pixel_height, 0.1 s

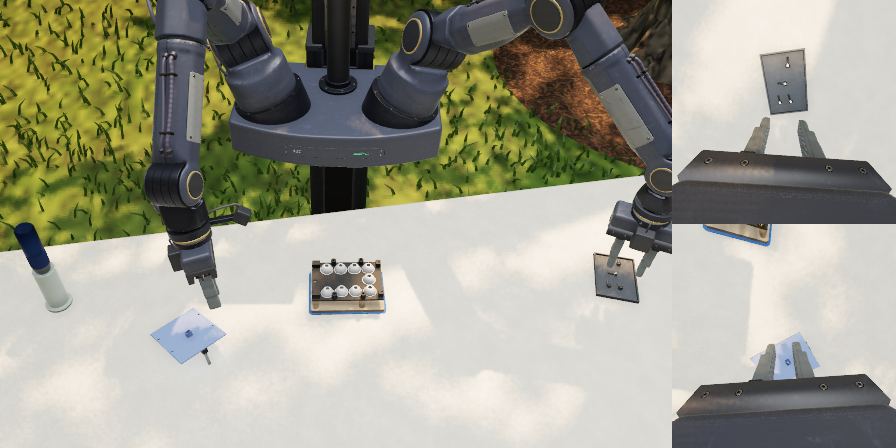R -207 824 677, 16 97 -17, 24 -21 -95, 24. L 534 833 761, 0 100 0, 90 0 -44, 40. Base. Camera 920, 0 69 72, 100 0 0

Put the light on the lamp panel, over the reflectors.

R187305088491471502499 L626263087 B500500500
